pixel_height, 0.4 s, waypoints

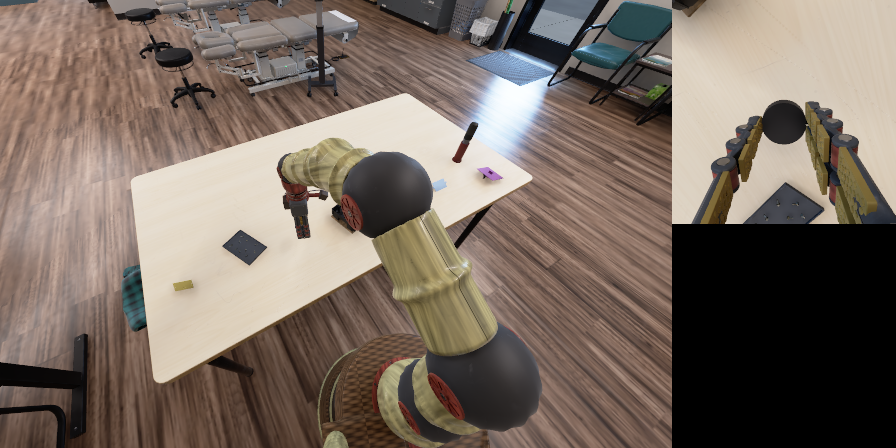R -117 725 512, -1 100 0, 15 0 -99, 44. Base. Camera 833, 0 81 59, 100 0 0

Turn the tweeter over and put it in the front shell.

R335207108501467499495
